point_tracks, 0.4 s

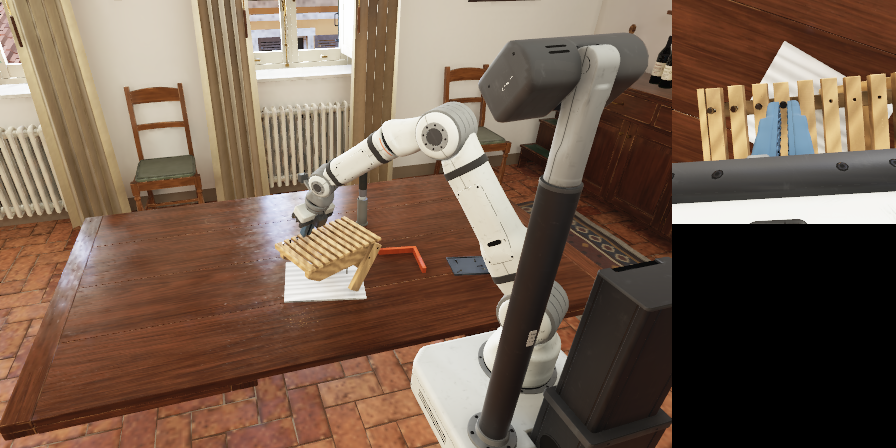R -89 22 1317, -28 60 75, 78 -32 54, 6. Base. Camera 874, 0 -86 -50
0: (314.8, 204.8, 1.227)
1: (301.3, 232.0, 1.310)
2: (308.5, 229.0, 1.324)
base: (0.000, 0.000, 0.000)

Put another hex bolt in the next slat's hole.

0: (314.5, 205.5, 1.228)
1: (301.9, 232.2, 1.312)
2: (307.5, 230.0, 1.323)
